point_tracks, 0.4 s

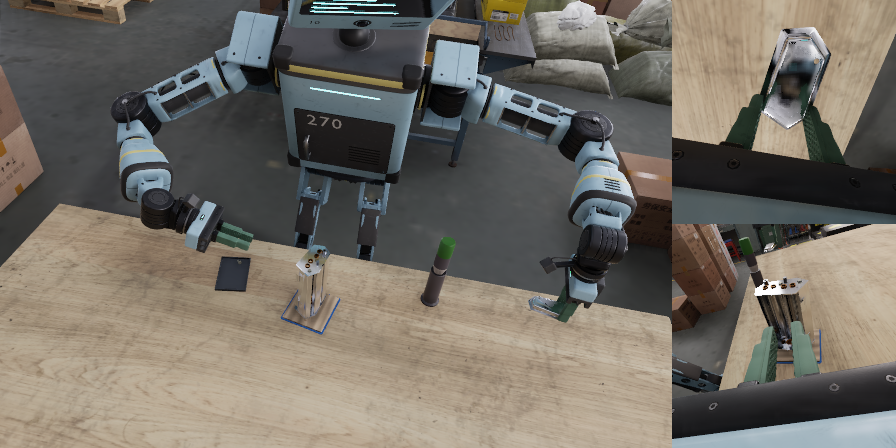R -204 39 1140, 93 35 9, -18 66 -73, 16. L 523 194 1159, -8 74 67, 30 -63 72, 43. Base. Camera 1007, 8 -74 -67
0: (194.1, 221.6, 1.130)
1: (247.3, 234.8, 1.153)
2: (242.4, 245.7, 1.127)
10: (583.7, 272.2, 1.078)
11: (562.1, 297.2, 1.182)
12: (562.8, 317.7, 1.136)
base: (0.000, 0.000, 0.000)

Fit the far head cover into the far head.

10: (571.7, 260.5, 1.012)
11: (552.4, 290.4, 1.111)
12: (547.8, 307.1, 1.074)
